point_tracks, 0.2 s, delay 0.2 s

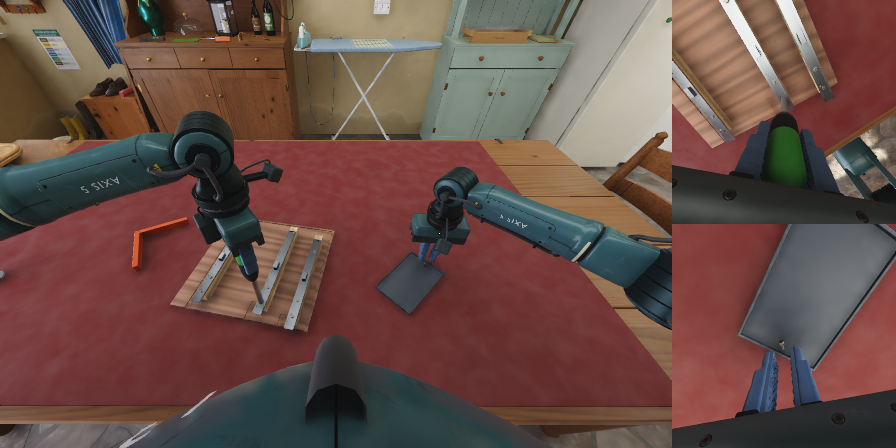R 222 78 630, 0 70 71, -100 -5 5, 15. L -153 60 444, -1 73 69, 60 55 -58, 30. Base. Head 0 45. Camera 531, 0 -71 -71
0: (440.8, 219.9, 0.544)
1: (433.5, 255.3, 0.629)
2: (419.1, 254.5, 0.631)
10: (225.6, 203.4, 0.362)
11: (251.4, 267.6, 0.430)
12: (239.7, 249.1, 0.459)
base: (0.000, 0.000, 0.000)
head: (0.000, 0.784)

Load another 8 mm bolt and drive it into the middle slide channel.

0: (440.7, 219.9, 0.545)
1: (433.4, 255.3, 0.630)
2: (419.0, 254.5, 0.631)
10: (226.5, 206.3, 0.366)
11: (248.4, 263.7, 0.442)
12: (243.7, 256.3, 0.454)
head: (0.003, 0.784)
